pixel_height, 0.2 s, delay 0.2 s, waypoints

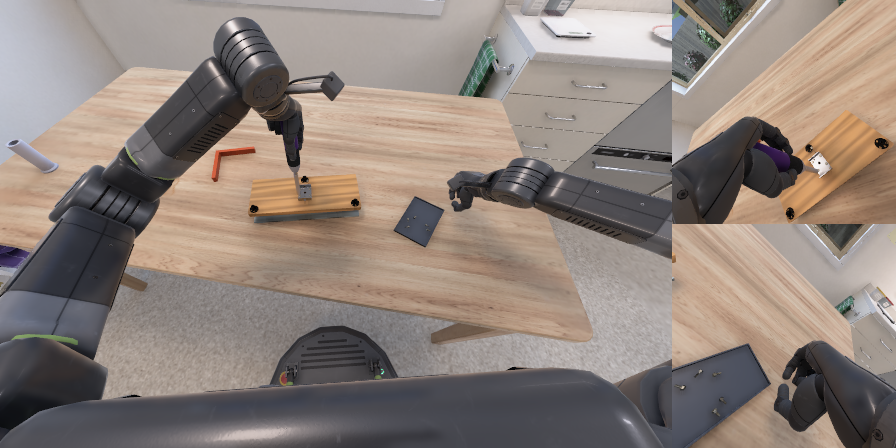R 324 499 382, -1 100 0, 7 0 100, 1, tips 17 36 106, 18 59 108, 7 44 74, -10 40 66, -21 39 60. L -93 339 411, -4 100 -7, -4 -7 -100, 22, tips 15 -26 124, 24 -61 125, 6 -65 125, -11 -43 57, -22 -41 51. Base. Head -3 53. Camera 556, 0 85 53, 100 0 0

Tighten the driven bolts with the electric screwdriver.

R451202057500500501499t500500500i500500500m500500500r500500500l500500500 L294150208500500498485t501478494i498509497m500513494r500501500l501501501 B500500500
